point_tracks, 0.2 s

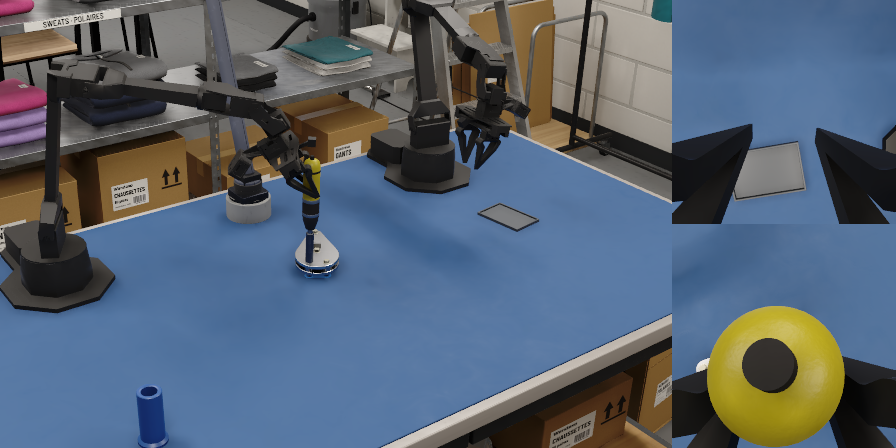R -45 -65 1963, 51 75 43, 9 45 -89, 33. L 295 -136 2202, -16 92 35, -48 -38 79, 40. Camera 1016, 1 -89 -45
0: (278.3, 140.1, 1.912)
1: (310.4, 183.3, 1.987)
2: (312.5, 194.8, 1.940)
10: (483.3, 106.1, 2.161)
11: (463.7, 155.3, 2.226)
12: (480.0, 164.5, 2.179)

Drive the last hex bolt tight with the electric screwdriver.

0: (278.3, 140.2, 1.912)
1: (310.5, 183.8, 1.985)
2: (312.4, 194.4, 1.942)
10: (483.3, 106.3, 2.161)
11: (463.7, 155.4, 2.226)
12: (480.0, 164.6, 2.179)
